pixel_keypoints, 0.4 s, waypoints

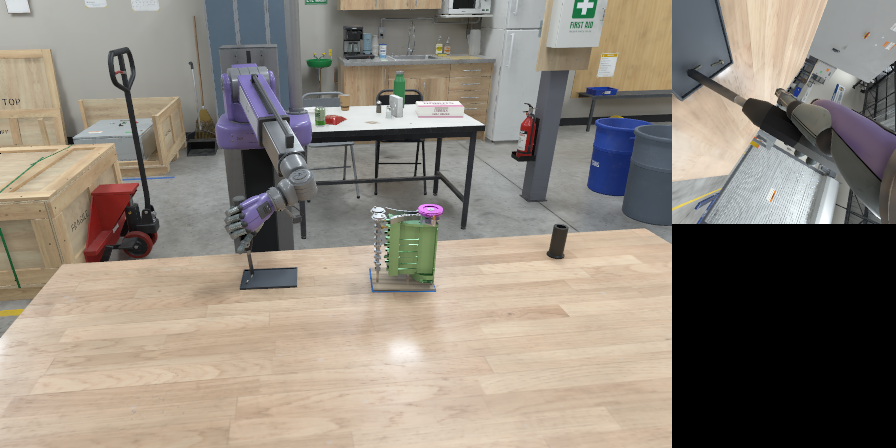R -285 10 1221, -92 23 33, -18 49 -85, 0, tips 65 96 79, 21 45 89, 5 38 84, -11 34 79, -28 41 74. Base. Camera 659, -1 -91 -42

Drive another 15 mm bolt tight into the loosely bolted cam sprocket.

R450486505406512465407518464t500500500i500498496m500500496r500500497l500500499
